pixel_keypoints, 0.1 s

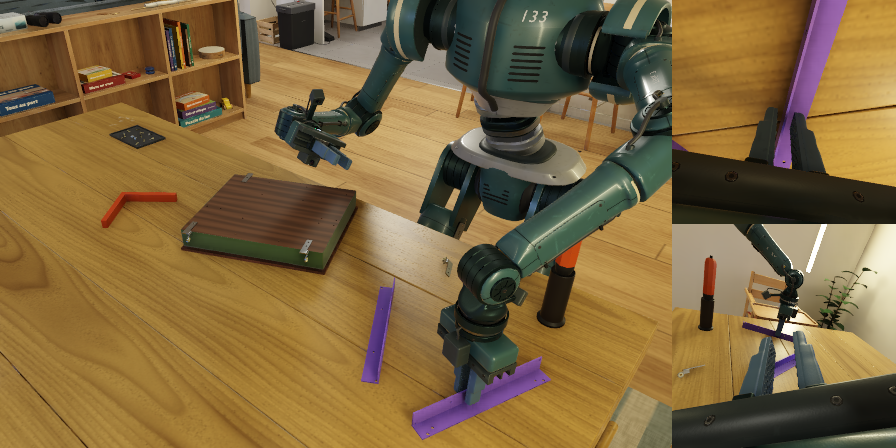R 7 -119 1055, 49 46 -74, -75 -20 -63, 20. L 191 240 819, -1 85 52, 46 47 -76, 15. Base. Camera 661, 0 -85 -52

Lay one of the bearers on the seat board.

R473372500 L641655503 B500500500
